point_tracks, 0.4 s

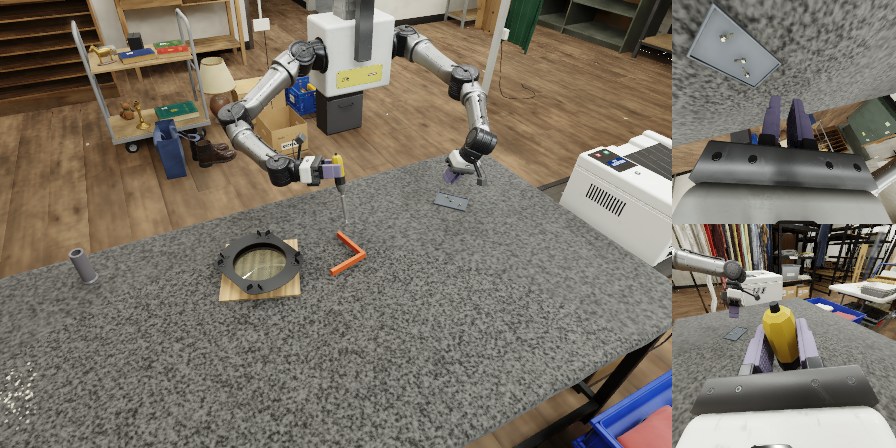R 5 -161 1225, 99 -2 -16, -13 46 -88, 30. L 391 -159 1457, -37 59 71, -91 -7 -42, 12. Base. Camera 942, 0 -76 -65
0: (296.3, 169.0, 1.244)
1: (337.8, 164.5, 1.247)
2: (335.5, 170.5, 1.203)
10: (469.9, 152.0, 1.371)
11: (445.2, 176.3, 1.450)
12: (452.6, 177.3, 1.464)
base: (0.000, 0.000, 0.000)

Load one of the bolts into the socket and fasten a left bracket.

0: (275.1, 178.1, 1.206)
1: (315.5, 183.2, 1.180)
2: (312.8, 186.5, 1.165)
10: (469.4, 156.0, 1.375)
11: (447.5, 179.7, 1.464)
12: (456.1, 181.8, 1.470)
